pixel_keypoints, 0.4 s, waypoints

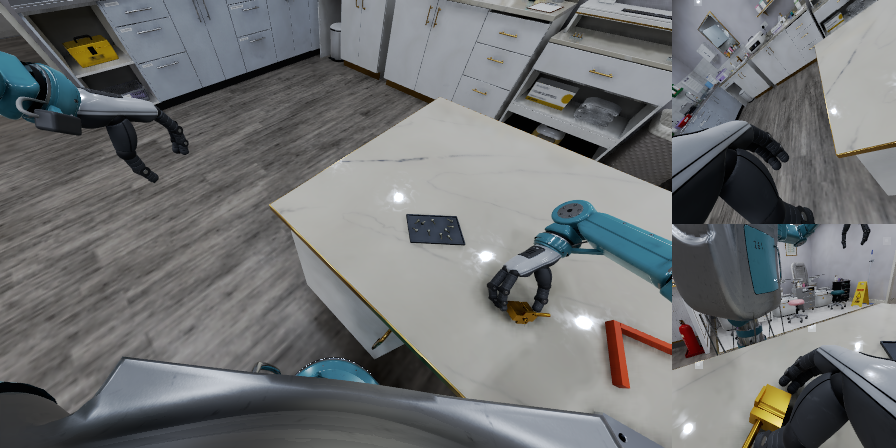R 411 181 501, -5 99 13, -100 -5 4, 61, tips 15 9 124, 21 85 125, 4 85 125. L -304 -114 401, -1 57 82, -27 79 -55, 60, tips 15 -9 124, 21 -85 125, 4 -84 125. Base. Camera 537, 0 -57 -82

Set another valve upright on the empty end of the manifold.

R690541500697621501666617500t500508500i500493500m500493500 L276298500313428496346383504t500500500i500500500m500500500 B500500500
